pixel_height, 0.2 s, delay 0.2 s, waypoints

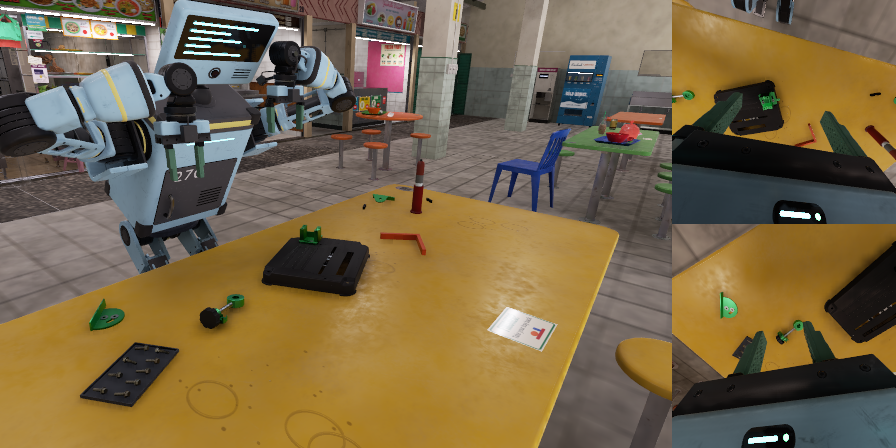R -341 237 948, 3 100 -6, 74 2 67, 52. L -150 168 1297, 0 100 0, 62 0 79, 110. Base. Camera 529, 1 35 94, 100 -3 0

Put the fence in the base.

R162203231497509498466 L285126362
